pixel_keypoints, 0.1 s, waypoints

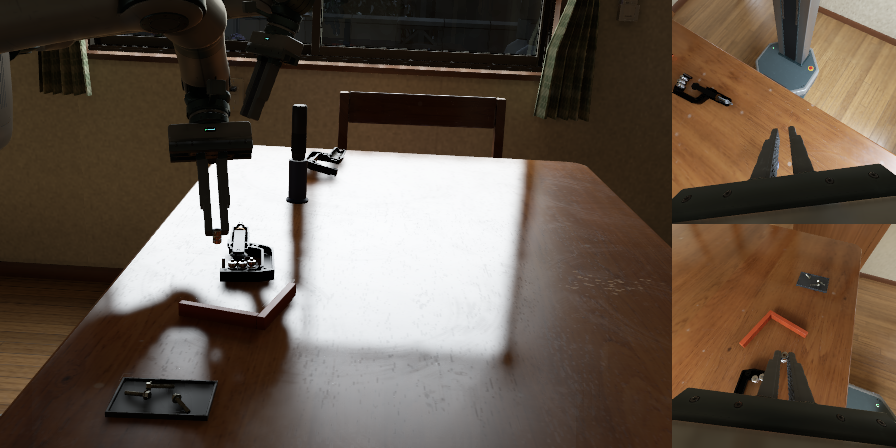R -183 3 1210, 11 95 -30, -98 6 -18, 13. L -177 -231 1635, -35 94 5, -63 -27 73, 18. Base. Camera 490, 4 -95 -31

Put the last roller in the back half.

R377415549393512544381514544 L435251500409329500419334500 B500500500
